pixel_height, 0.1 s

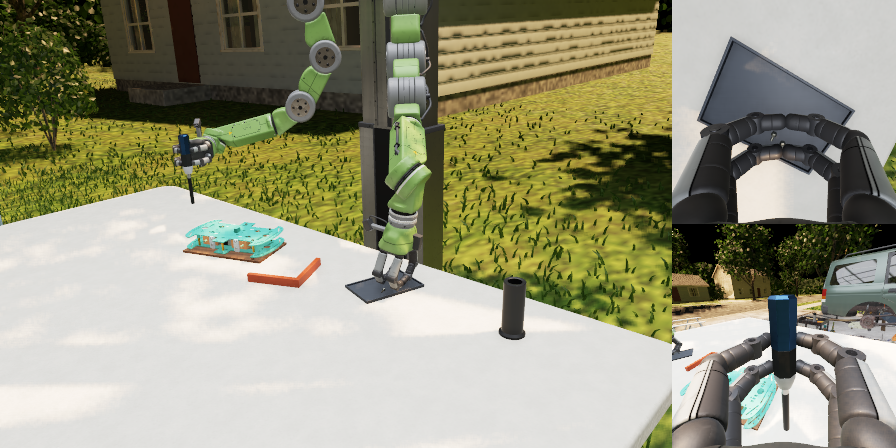R -444 328 1573, -11 -2 -99, -99 1 11, 21, tips 18 -18 145, 18 18 145, -18 19 145, -18 -18 145. L 100 543 1123, -13 99 9, 56 0 83, 0, tips 19 7 129, 18 -5 129, -18 -8 129, -18 6 129. Base. Camera 550, -2 33 94, 100 5 0

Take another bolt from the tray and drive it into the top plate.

R186156223500500500485t500524488i499465481m499465481r499536481 L393280015500500500501t500497498i500503498m500504498r500497498 B500500500
